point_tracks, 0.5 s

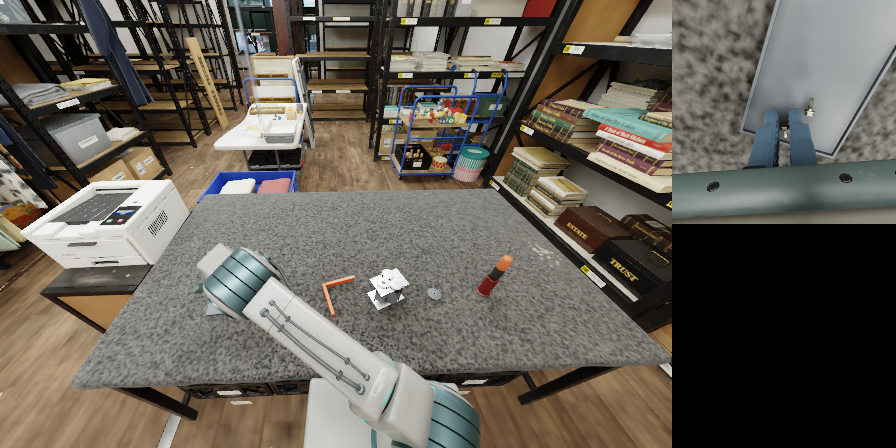R -348 282 818, 1 75 66, -53 -56 64, 8. Base. Camera 765, 0 -75 -66
0: (229.4, 281.2, 0.739)
1: (240.8, 303.3, 0.809)
2: (238.8, 297.3, 0.827)
base: (0.000, 0.000, 0.000)

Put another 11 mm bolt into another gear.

0: (228.3, 277.9, 0.727)
1: (239.6, 299.8, 0.800)
2: (238.1, 295.5, 0.813)
